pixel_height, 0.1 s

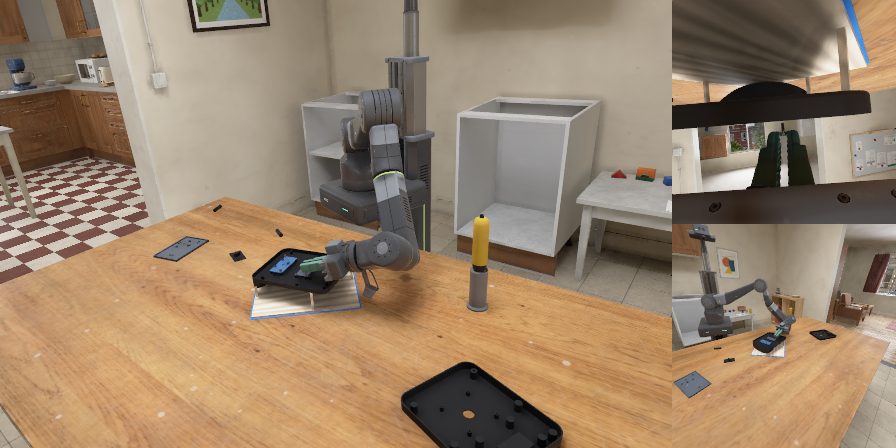R -111 539 995, -86 32 40, -43 0 -90, 6. Base. Camera 630, -3 40 92, 100 8 0

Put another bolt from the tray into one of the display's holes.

R307267086500500500498
